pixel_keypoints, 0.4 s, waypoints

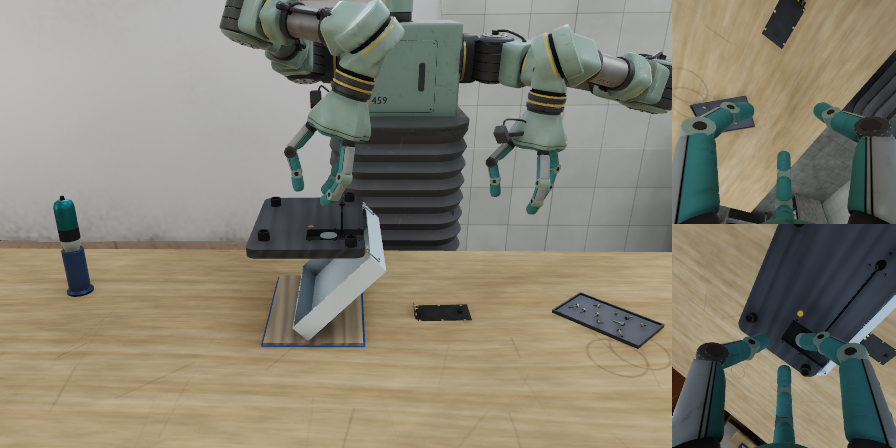R -27 -54 868, -31 88 35, 95 30 10, 42, tips 0 -29 147, 25 14 146, -25 15 146. L 325 -49 985, -9 91 40, -88 -27 40, 77, tips 0 46 147, 40 -23 146, -40 -23 146. Base. Camera 515, -1 -93 -37

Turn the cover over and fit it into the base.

R506335500460437500501456501t500500500i500500500m500500500 L668423488620509476672531500t500500500i499501500m501501500 B500500500
